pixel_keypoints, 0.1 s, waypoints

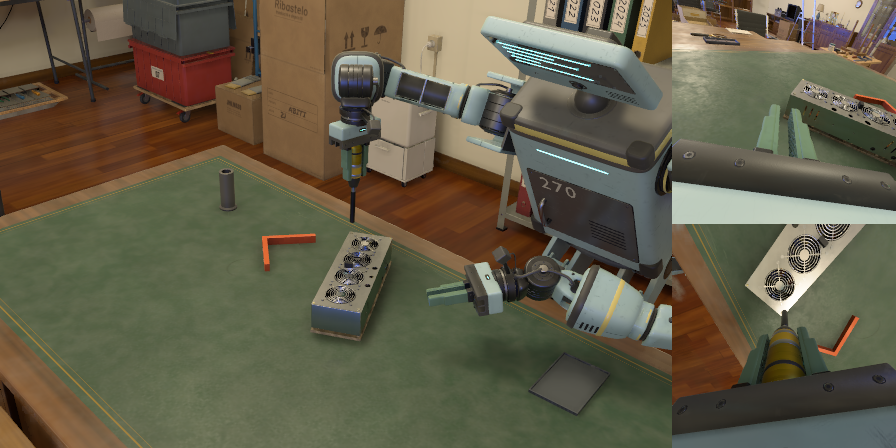R 42 -115 1634, 0 89 45, -78 28 -56, 32. L 190 141 1417, -98 17 1, -7 -48 88, 12. Base. Camera 918, 2 -88 -48

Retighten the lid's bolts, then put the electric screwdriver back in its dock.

R517346507520420502513423513 L657592500595601500598615500 B500501500
